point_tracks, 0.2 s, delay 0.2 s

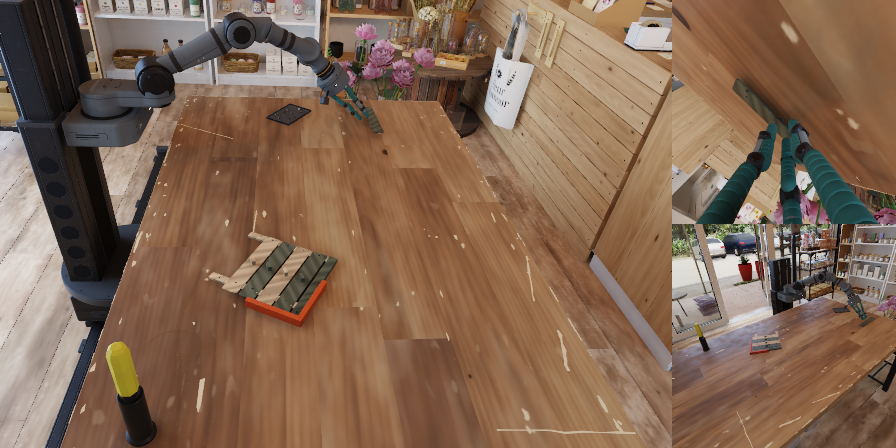R 96 -395 1816, 63 55 55, -76 58 29, 22. Base. Camera 802, 6 -80 -60
0: (341.0, 88.6, 1.749)
1: (366.4, 108.3, 1.810)
2: (357.3, 115.8, 1.822)
base: (0.000, 0.000, 0.000)

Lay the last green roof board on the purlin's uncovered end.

0: (342.5, 89.9, 1.754)
1: (367.8, 109.5, 1.814)
2: (358.7, 117.0, 1.826)
